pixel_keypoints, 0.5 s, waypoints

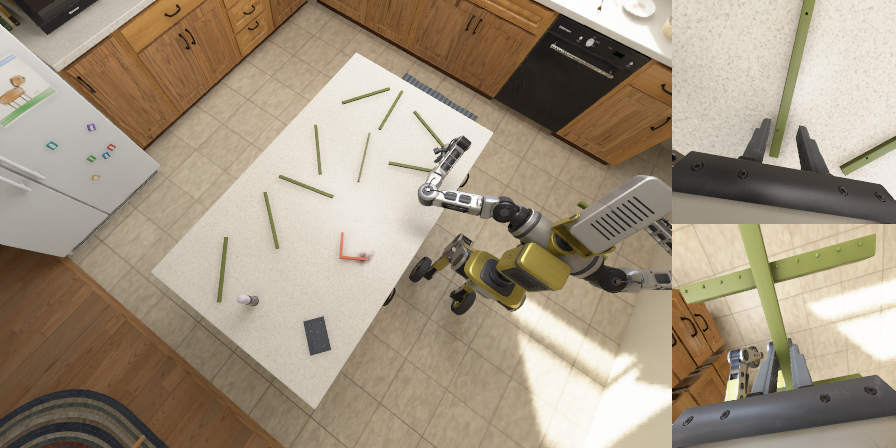R 1211 17 1312, -4 30 95, 79 60 -16, 17. L 527 -311 1473, -23 25 94, 19 -94 30, 36. Base. Camera 1364, 4 -30 -95

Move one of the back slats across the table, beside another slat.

R781492499754502498757505500 L605402538593411535592424535 B500500500
